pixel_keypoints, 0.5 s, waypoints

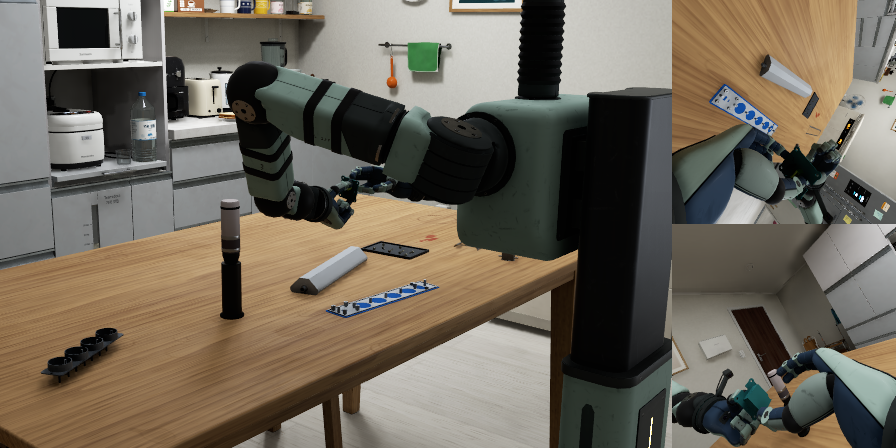R 58 -81 1713, -55 24 -80, -82 -34 47, 44, tips 13 11 104, 20 67 105, 5 67 105, -8 34 56. L 23 -58 1665, 58 -51 63, -2 -79 -61, 16, tips 12 -20 104, 12 -59 105, 5 -38 53, -9 -36 47. Base. Camera 1326, 1 -97 -23

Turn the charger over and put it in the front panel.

R551422488533449488507433489t500500500i500500500m500500500r500500500 L474501500510448503511461497t501491498i501510498m500500500r500500500 B500500500
